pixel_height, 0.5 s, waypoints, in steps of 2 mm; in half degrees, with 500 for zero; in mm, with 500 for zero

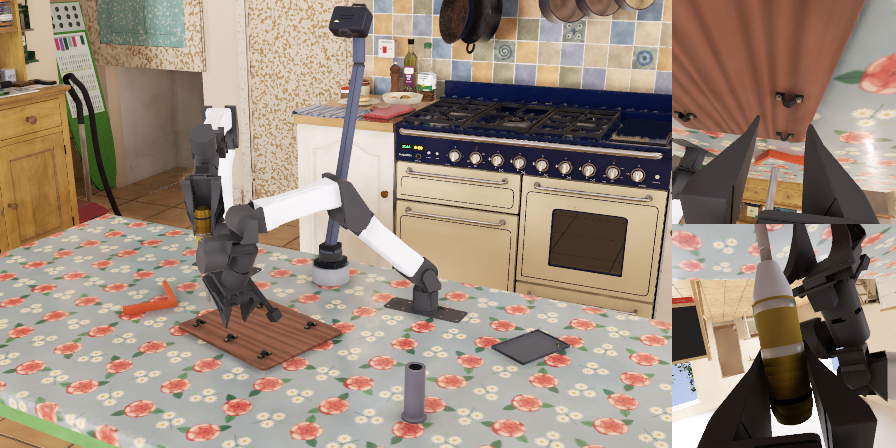R -300 594 1726, 3 48 -88, 100 -1 3, 36. L -228 777 1647, -30 86 41, -79 2 -62, 46. Camera 1600, 0 32 95, 100 1 0

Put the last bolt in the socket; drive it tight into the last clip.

R241219517491475494489 L268333414496468494476
